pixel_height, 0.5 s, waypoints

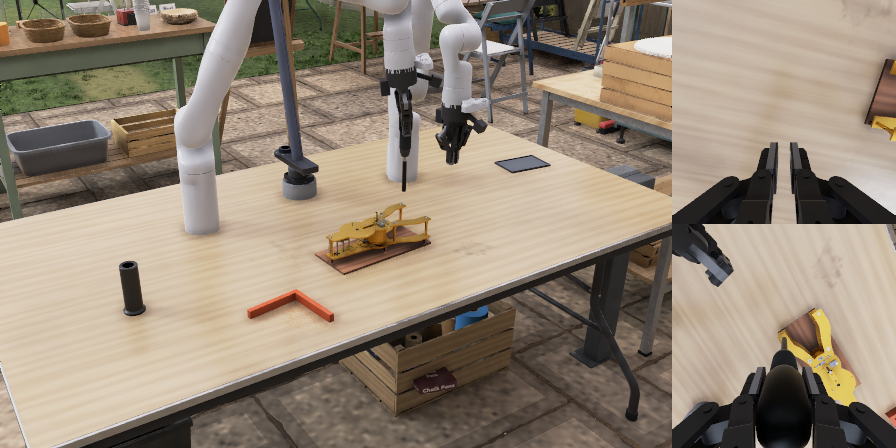R 168 584 1767, 12 99 0, 2 0 -100, 34. L 307 706 1872, 0 100 0, -73 -1 -68, 11. Camera 876, 0 44 90, 100 1 0

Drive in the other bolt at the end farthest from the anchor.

R403122293501500501491 L452154171499500500500
